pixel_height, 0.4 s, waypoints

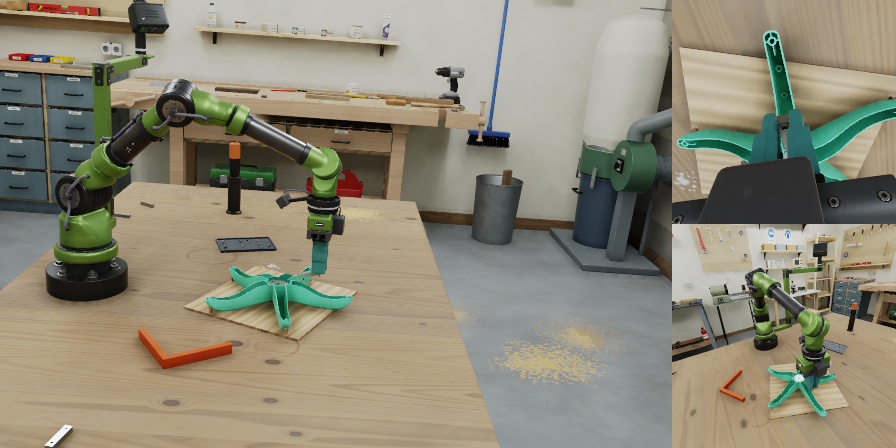R 2 526 1366, 0 100 0, -12 0 -99, 11. Camera 626, 2 30 95, 100 -7 0

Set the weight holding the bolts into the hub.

R323270090500500500489
